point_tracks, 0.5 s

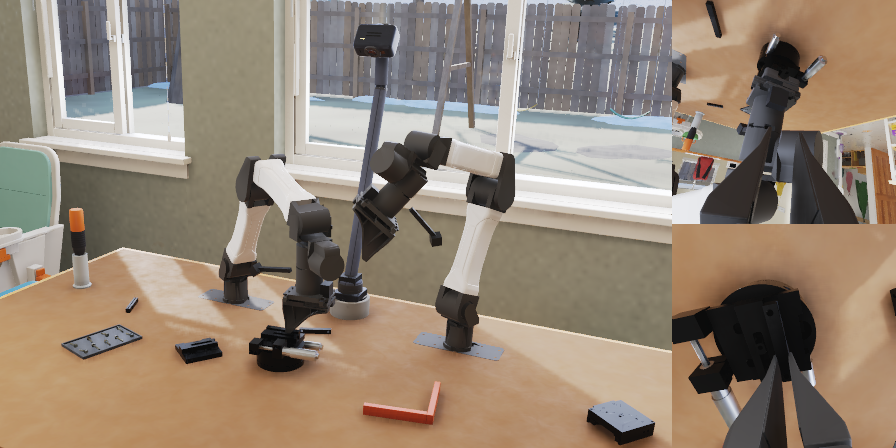R -100 222 1557, -2 96 28, 30 -26 92, 10. L 65 61 1471, -67 70 24, -3 29 -96, 24. Camera 728, 2 -96 -28
0: (288.9, 273.5, 1.524)
1: (286.0, 328.5, 1.543)
2: (291.0, 323.1, 1.571)
10: (407.4, 211.3, 1.443)
11: (366.8, 256.6, 1.450)
12: (366.5, 249.4, 1.492)

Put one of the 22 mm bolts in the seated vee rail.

0: (289.0, 273.4, 1.522)
1: (284.8, 329.8, 1.535)
2: (292.4, 321.7, 1.576)
10: (407.2, 211.2, 1.442)
11: (366.6, 256.5, 1.450)
12: (366.4, 249.3, 1.492)
